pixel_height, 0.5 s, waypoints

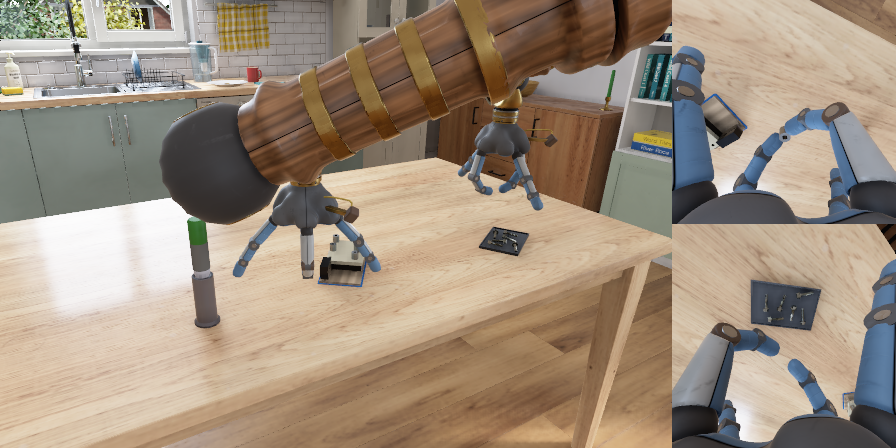R 405 395 1177, 0 100 0, -93 0 -38, 24, tips 0 -22 163, 144 0 159, 0 22 163, -144 0 160. L -53 444 841, 1 100 -1, 8 -1 -100, 12, tips 0 15 163, 132 0 168, 0 -16 163, -131 0 168. Base. Camera 524, 0 38 93, 100 0 0

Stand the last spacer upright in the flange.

R494192129500500500499t500501500i502500498m500500500r497500497 L322250080501440500488t500497498i501500499m500503497r499500500 B500500500
